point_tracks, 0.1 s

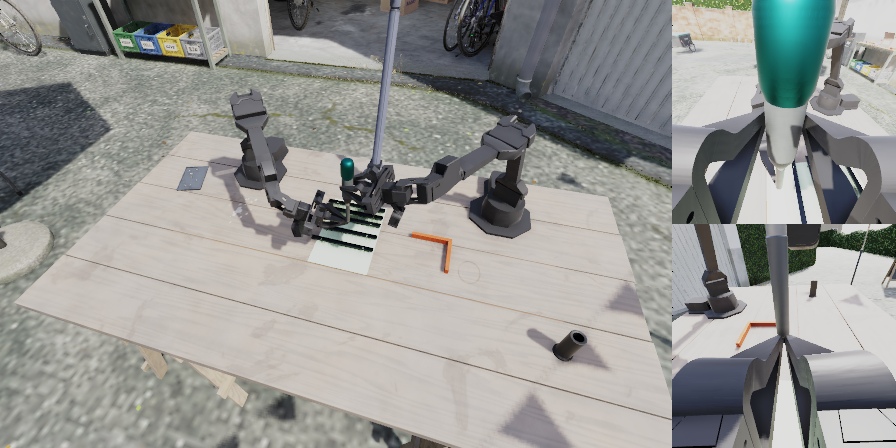R 23 -6 996, 95 32 4, -21 71 -67, 2. L 27 -97 896, -87 -11 49, 43 -67 61, 29. Camera 1683, -3 -68 -73
0: (302.7, 207.4, 0.991)
1: (343.8, 218.3, 1.003)
2: (342.3, 223.7, 0.989)
10: (390.0, 187.6, 0.837)
11: (349.5, 179.1, 0.911)
12: (341.6, 190.7, 0.881)

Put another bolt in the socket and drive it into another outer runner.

0: (303.6, 205.7, 0.996)
1: (344.1, 218.5, 1.003)
2: (342.3, 223.5, 0.990)
10: (391.1, 185.9, 0.842)
11: (348.3, 180.4, 0.908)
12: (343.0, 189.9, 0.884)
